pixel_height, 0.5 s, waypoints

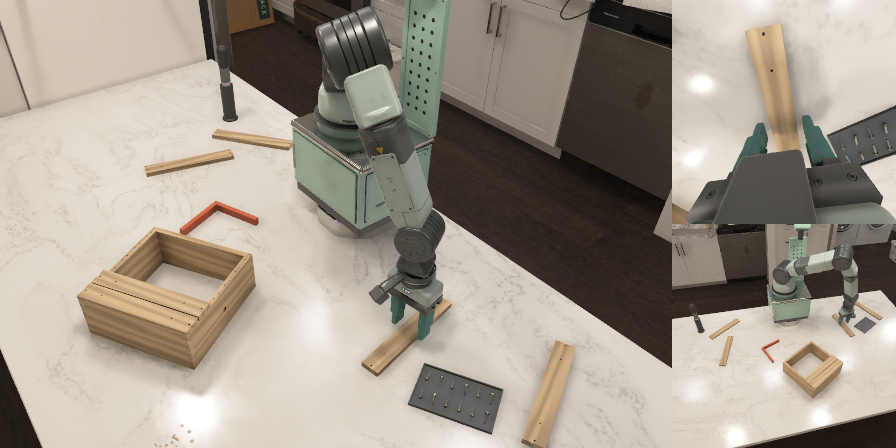R 143 880 801, 0 100 0, 74 0 -67, 51. Camera 913, 0 62 78, 100 0 0

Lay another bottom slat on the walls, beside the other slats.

R409327020500500501500
